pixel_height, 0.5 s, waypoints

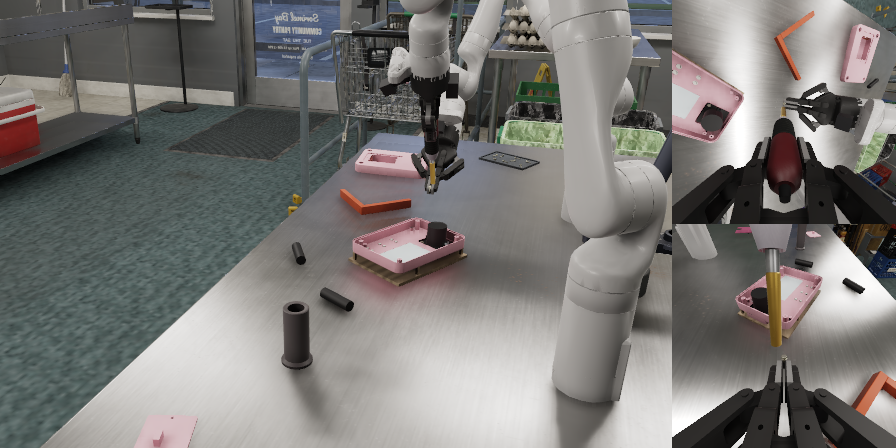R 221 492 1402, -26 60 -76, -95 0 33, 2. L 195 332 1296, 14 89 44, 17 -46 87, 29. Camera 579, 0 39 92, 100 0 0

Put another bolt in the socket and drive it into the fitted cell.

R434180094504491517498 L430124248500500500471
